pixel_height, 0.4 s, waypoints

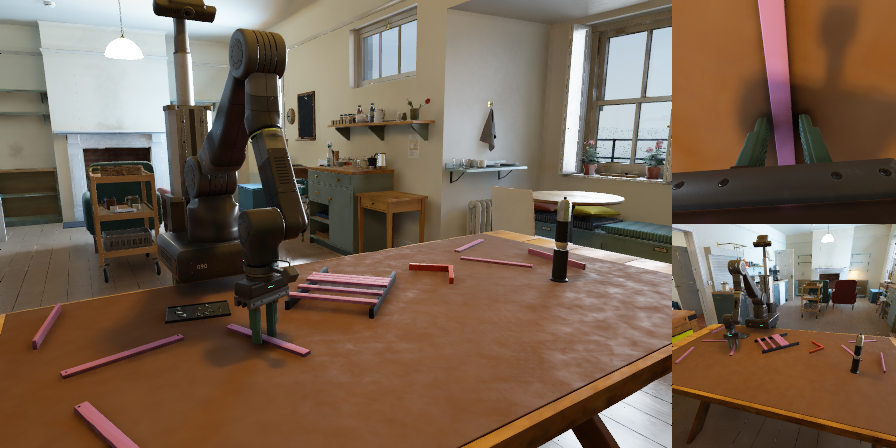R -153 399 896, 1 100 -1, -59 0 -80, 32. Base. Camera 415, 0 19 98, 100 1 0

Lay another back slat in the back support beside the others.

R264333016500501500489 B500500500
